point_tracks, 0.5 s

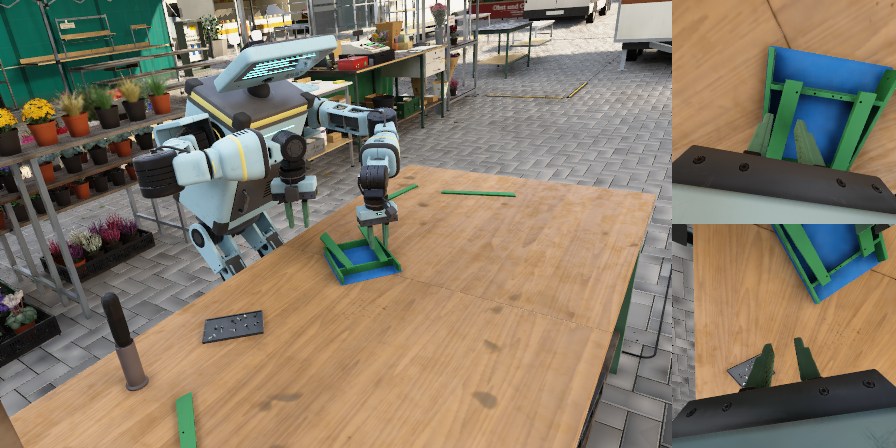R -97 -4 1289, 9 91 41, 99 -4 -13, 29. L 127 57 1456, 9 90 43, -97 17 -14, 31. Base. Camera 1484, -9 -91 -41
0: (292.2, 178.6, 1.240)
1: (289.0, 222.1, 1.292)
2: (307.3, 221.2, 1.286)
10: (375.4, 205.2, 1.405)
11: (369.5, 243.7, 1.452)
12: (385.9, 240.7, 1.460)
base: (0.000, 0.000, 0.000)

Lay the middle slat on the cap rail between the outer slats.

10: (374.9, 200.4, 1.398)
11: (368.9, 239.2, 1.446)
12: (385.5, 236.2, 1.453)
